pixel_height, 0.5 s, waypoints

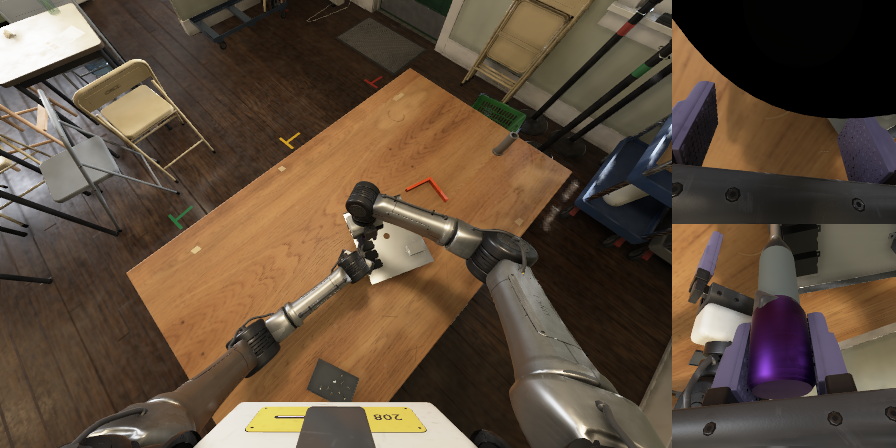R 95 677 221, 15 96 -25, 93 -5 37, 36. L 78 819 174, 15 94 31, 90 0 -43, 94. Base. Head 0 69. Camera 883, 0 93 36, 100 0 0

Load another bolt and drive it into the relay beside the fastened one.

R365235207502500499491 L356260064
